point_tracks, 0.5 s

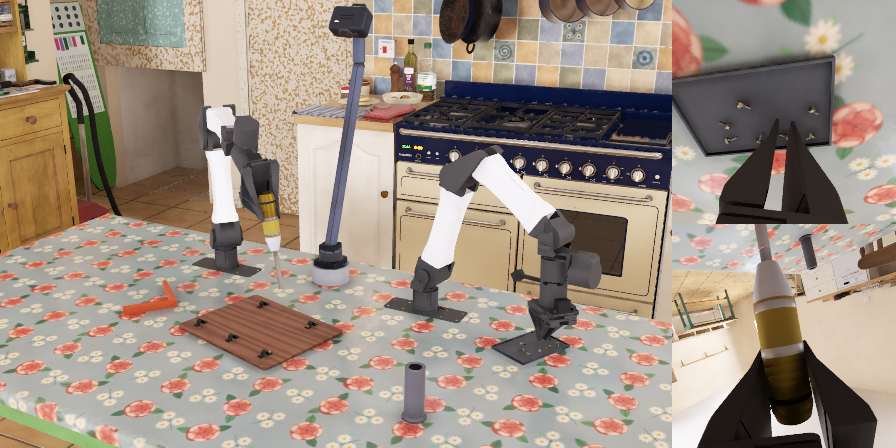R -148 -18 1817, 39 61 -69, 92 -21 34, 36. L 455 246 1813, 3 97 26, 97 -9 23, 12. Camera 1600, -1 -95 -32
0: (251.2, 183.8, 1.900)
1: (256.5, 217.3, 1.808)
2: (280.4, 212.1, 1.827)
10: (542.4, 282.6, 1.783)
11: (547.1, 333.1, 1.817)
12: (534.1, 334.8, 1.810)

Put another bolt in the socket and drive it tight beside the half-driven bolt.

0: (251.2, 183.8, 1.900)
1: (258.7, 216.8, 1.809)
2: (278.3, 212.6, 1.825)
10: (536.9, 280.6, 1.778)
11: (541.7, 330.1, 1.817)
12: (531.7, 333.9, 1.801)
